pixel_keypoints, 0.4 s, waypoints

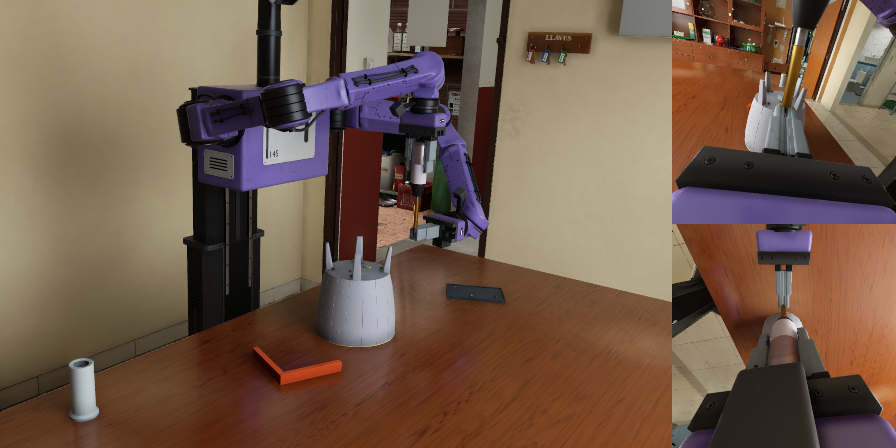R 190 -132 1549, -4 97 25, 80 19 -57, 35. L 190 23 1597, -74 14 -65, -67 -22 71, 3. Base. Camera 619, 4 -97 -26

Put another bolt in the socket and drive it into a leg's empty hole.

R585334500573410498590414502 L611502501574510503585516498 B500500500
